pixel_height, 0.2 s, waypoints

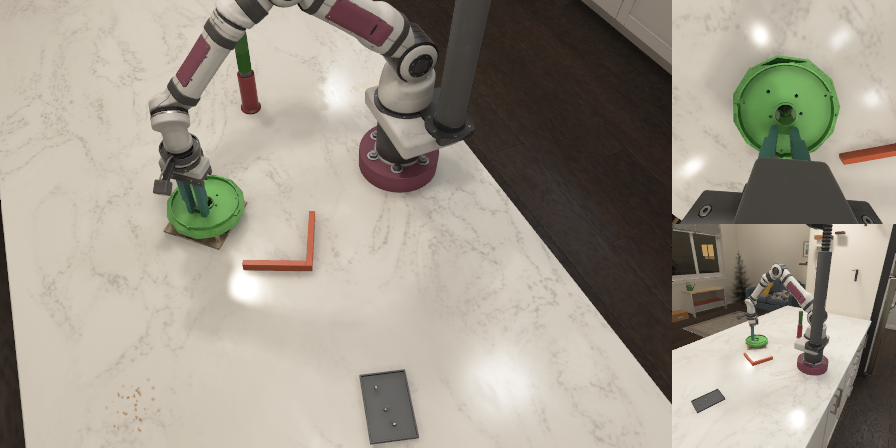R -273 887 714, 0 100 0, 95 0 -32, 17. Camera 943, -1 80 61, 100 1 0

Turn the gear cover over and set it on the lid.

R205209056500483499483
